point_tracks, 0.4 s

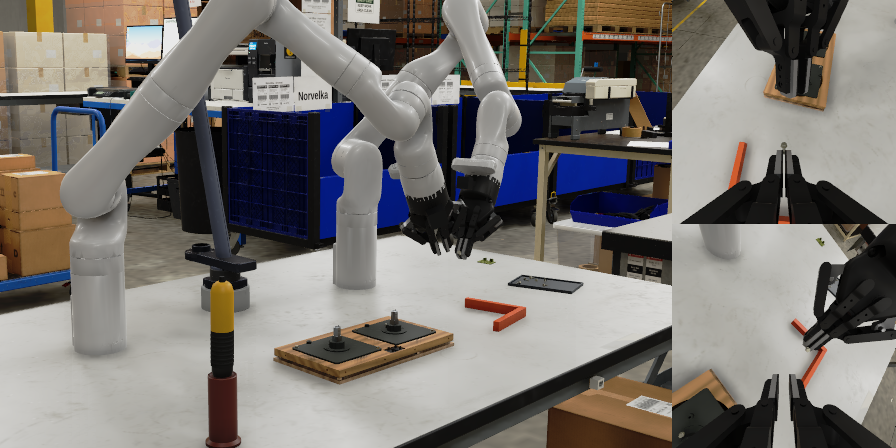R 195 33 1736, 27 72 64, 93 -37 2, 11. L 253 44 1818, -30 89 -36, -87 -9 49, 2. Camera 1275, 1 -98 -18
0: (425.6, 193.8, 1.658)
1: (431.2, 243.7, 1.735)
2: (446.5, 237.6, 1.736)
10: (477.9, 192.1, 1.860)
11: (458.1, 244.7, 1.823)
12: (468.5, 245.9, 1.812)

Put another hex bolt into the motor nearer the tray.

0: (431.7, 194.0, 1.663)
1: (439.0, 236.5, 1.753)
2: (454.8, 236.3, 1.741)
10: (477.9, 192.1, 1.860)
11: (458.5, 244.8, 1.822)
12: (468.0, 245.9, 1.813)
